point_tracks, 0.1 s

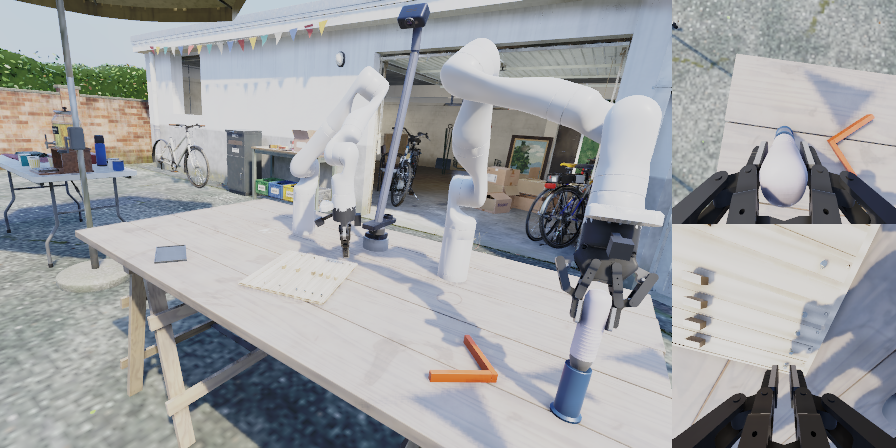R 33 84 1169, 5 96 26, 6 -27 96, 12. L 414 140 570, -22 98 -3, -87 -18 45, 36. Camera 466, 6 -96 -27
0: (343.2, 213.1, 1.138)
1: (344.8, 250.3, 1.154)
2: (345.1, 247.0, 1.185)
10: (607.7, 237.3, 0.574)
11: (573.1, 305.6, 0.583)
12: (614.9, 315.7, 0.558)

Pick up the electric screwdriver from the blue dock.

0: (340.7, 213.0, 1.134)
1: (342.4, 249.9, 1.154)
2: (340.9, 246.8, 1.182)
10: (607.1, 238.3, 0.575)
11: (585.1, 309.6, 0.575)
12: (600.1, 313.3, 0.566)
